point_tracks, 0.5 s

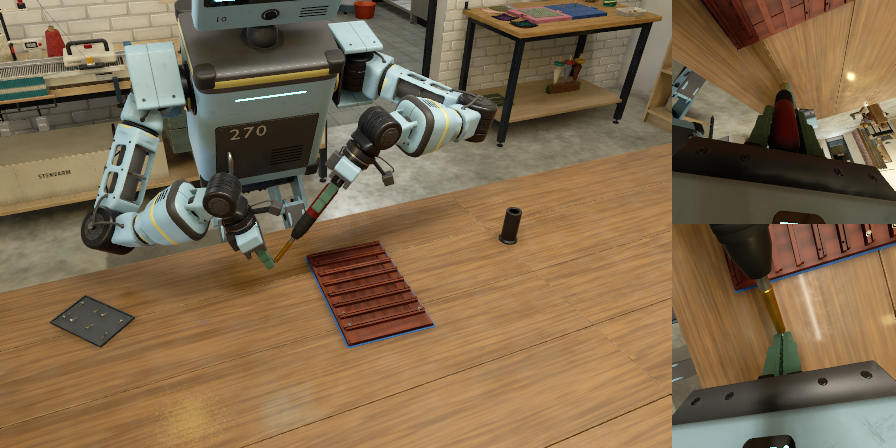R -153 86 1236, 37 69 62, 29 55 -79, 2. L -34 -44 1189, -60 74 30, -14 28 -95, 30. Base. Camera 1604, 1 -82 -57
0: (242.2, 224.2, 1.162)
1: (266.6, 258.0, 1.245)
2: (268.4, 263.8, 1.228)
10: (352.9, 159.9, 1.152)
11: (317.3, 205.5, 1.165)
12: (321.1, 199.9, 1.213)
base: (0.000, 0.000, 0.000)

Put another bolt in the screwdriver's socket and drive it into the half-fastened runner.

0: (228.5, 234.4, 1.167)
1: (266.7, 258.4, 1.245)
2: (268.4, 263.8, 1.230)
10: (352.9, 159.9, 1.152)
11: (318.5, 203.8, 1.179)
12: (320.0, 201.5, 1.198)
